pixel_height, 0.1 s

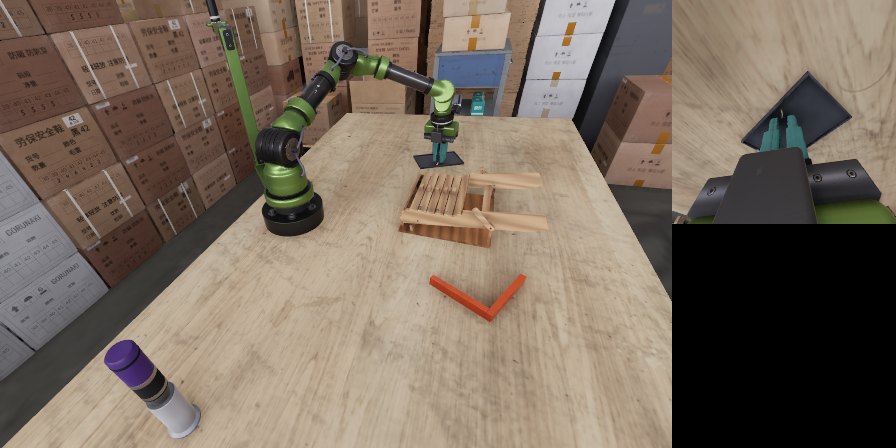R 306 480 973, 7 99 10, -82 0 57, 12. Camera 504, -6 60 80, 100 10 0

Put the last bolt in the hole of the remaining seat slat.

R438157023504502498500
